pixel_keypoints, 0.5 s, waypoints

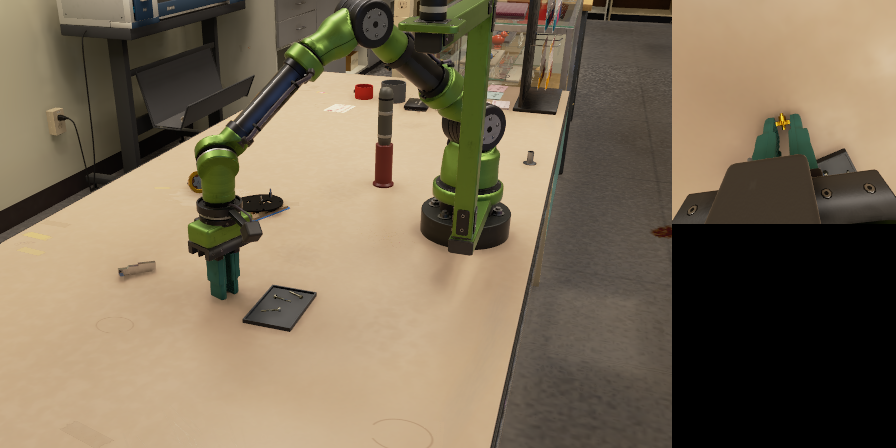R -180 102 1141, -1 91 41, 63 -31 71, 15. Camera 576, 0 -91 -41

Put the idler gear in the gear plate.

R384476494381584496394574492
